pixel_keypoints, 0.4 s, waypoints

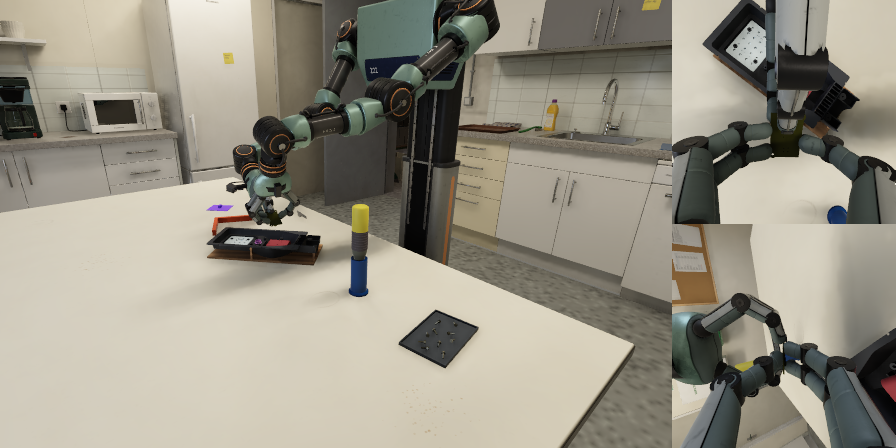R -173 -33 963, 42 68 -60, -20 72 66, 0, tips 0 -8 146, 12 7 146, -12 8 147. L -161 -12 946, -11 75 65, 90 -20 39, 25, tips 0 23 130, 12 -19 131, -12 -19 130. Base. Camera 1221, 0 -94 -35

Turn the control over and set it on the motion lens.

R420438500434473496433486503t500493500i500506500m500506500 L437434500444489499429494502t500499499i500502500m500502499 B500500500
